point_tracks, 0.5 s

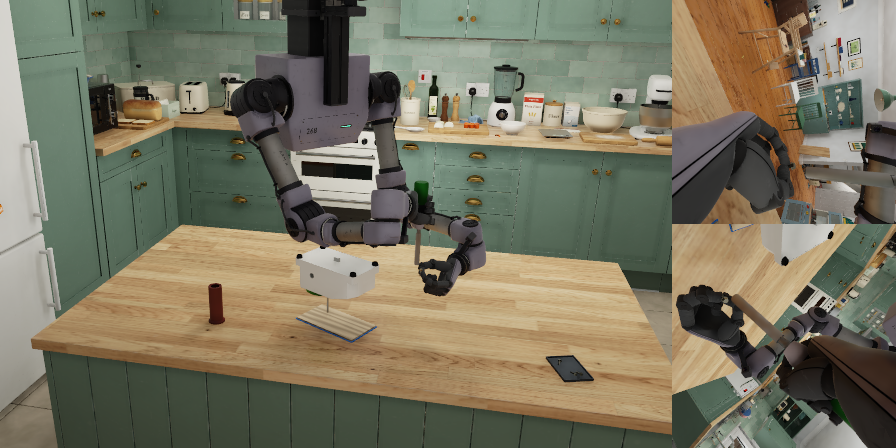R 270 -21 1617, 95 5 31, -31 0 95, 0, tips 33 78 94, 26 110 122, 5 36 69, -10 31 66, -25 27 67. L 214 131 1655, -95 -12 -30, -11 -76 64, 0, tips 16 -39 108, 21 -51 109, 5 -44 67, -12 -42 59, -28 -39 54. Base. Camera 901, 1 -94 -33
0: (397.9, 212.2, 1.580)
1: (443.4, 214.8, 1.608)
2: (439.7, 214.9, 1.627)
3: (0.033, 0.078, 0.094)
4: (0.026, 0.110, 0.122)
5: (0.005, 0.036, 0.069)
6: (-0.010, 0.031, 0.066)
7: (-0.025, 0.027, 0.067)
10: (458.6, 277.7, 1.691)
11: (416.8, 270.3, 1.661)
12: (418.3, 276.6, 1.648)
13: (0.016, -0.039, 0.108)
14: (0.021, -0.051, 0.109)
15: (0.005, -0.044, 0.067)
16: (-0.012, -0.042, 0.059)
17: (-0.028, -0.039, 0.054)
base: (0.000, 0.000, 0.000)

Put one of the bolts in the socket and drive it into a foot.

0: (398.0, 211.8, 1.580)
1: (443.4, 214.6, 1.607)
2: (439.7, 214.7, 1.626)
4: (0.026, 0.110, 0.121)
5: (0.005, 0.043, 0.058)
6: (-0.012, 0.040, 0.049)
7: (-0.027, 0.038, 0.045)
10: (449.8, 281.2, 1.701)
11: (412.5, 268.0, 1.655)
12: (414.6, 273.4, 1.641)
13: (0.017, -0.042, 0.107)
14: (0.021, -0.047, 0.107)
